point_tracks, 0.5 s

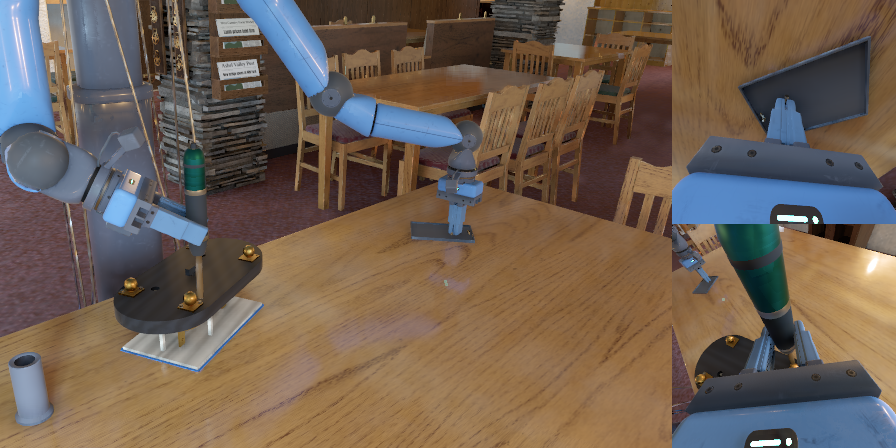R -200 6 875, 85 40 34, 18 38 -91, 30. L 287 10 1461, -3 93 37, -81 -24 53, 2. Base. Camera 573, 3 -92 -38
0: (114.5, 192.6, 0.834)
1: (196.2, 221.1, 0.897)
2: (195.3, 234.3, 0.852)
10: (459.9, 179.6, 1.416)
11: (450.4, 226.2, 1.467)
12: (458.7, 228.4, 1.455)
base: (0.000, 0.000, 0.000)

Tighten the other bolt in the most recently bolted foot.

0: (114.5, 194.8, 0.837)
1: (195.8, 226.9, 0.886)
2: (195.4, 232.3, 0.868)
10: (459.8, 180.5, 1.417)
11: (450.6, 227.1, 1.467)
12: (458.3, 229.2, 1.457)
